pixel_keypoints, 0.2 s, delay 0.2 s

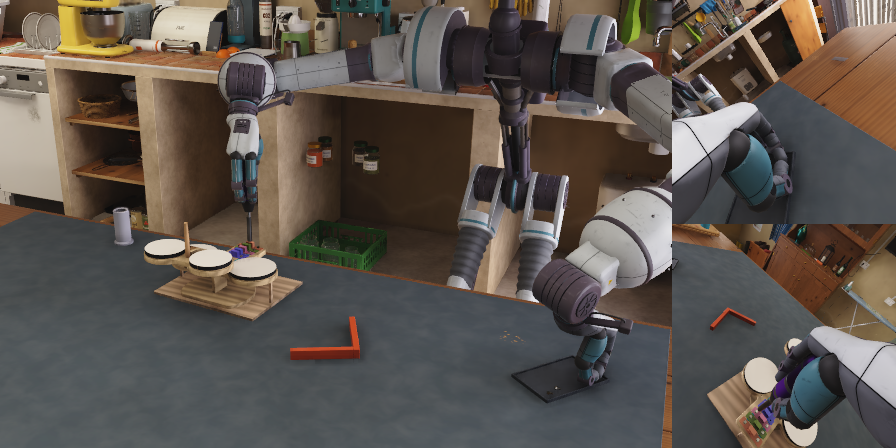R -192 -71 1734, 1 93 37, -11 37 -92, 25, tips 22 36 153, 34 81 154, 9 82 154. L 467 282 1428, 4 93 36, -58 32 -75, 0, tips 24 -50 133, 28 -66 135, 9 -54 87. Base. Camera 1547, 0 -93 -37

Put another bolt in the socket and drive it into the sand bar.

R410371500414447496412454504t501527491i499490497m500484493 L760641499751732498756723501t500498499i500502499m500500498 B500500500
